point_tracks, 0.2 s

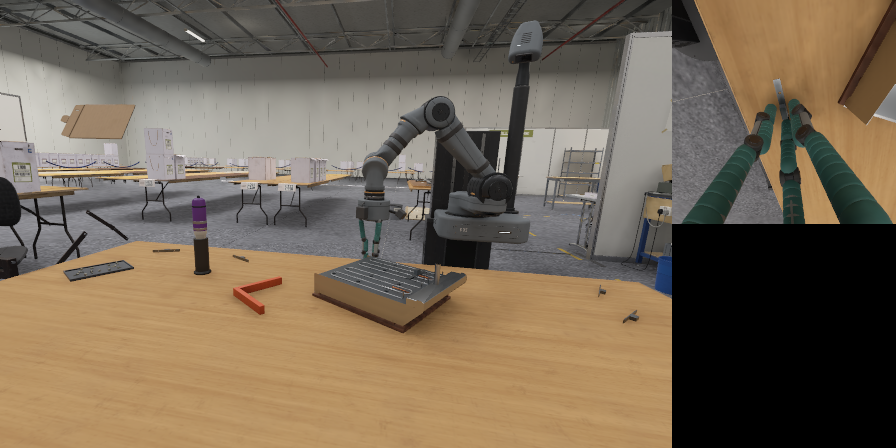R 114 119 1029, -2 98 18, 32 17 -93, 22. Base. Camera 1086, 2 -98 -19
0: (372.1, 223.2, 1.008)
1: (367.8, 258.1, 1.048)
2: (373.2, 261.7, 1.010)
base: (0.000, 0.000, 0.000)

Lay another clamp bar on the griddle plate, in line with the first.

0: (372.1, 223.2, 1.008)
1: (369.2, 259.0, 1.038)
2: (371.8, 260.7, 1.020)
